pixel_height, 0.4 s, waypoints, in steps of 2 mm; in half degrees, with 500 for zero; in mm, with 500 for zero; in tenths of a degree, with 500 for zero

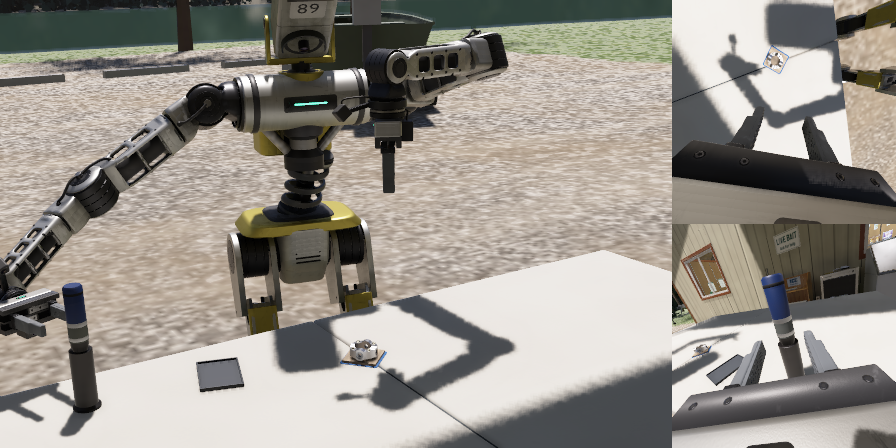R -494 538 1318, 77 0 -64, -64 0 -77, 54. L 86 345 1479, 0 100 0, 5 0 100, 54. Base. Camera 1435, -1 27 96, 100 3 0

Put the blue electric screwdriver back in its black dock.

done
